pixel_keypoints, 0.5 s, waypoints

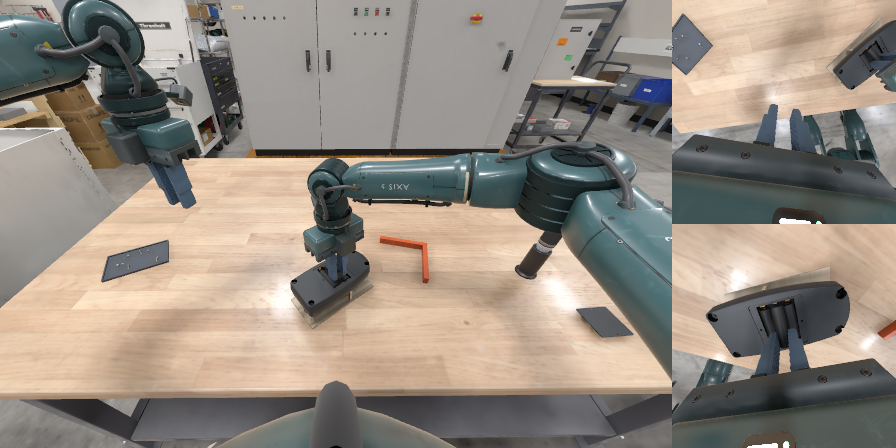R 3 100 525, 6 82 56, 79 -38 47, 14. L -250 -43 397, 0 78 63, 93 23 -30, 19. Base. Head 0 39. Camera 1262, 0 -78 -63

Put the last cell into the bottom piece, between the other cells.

R497503507491579500510563513 B500500500
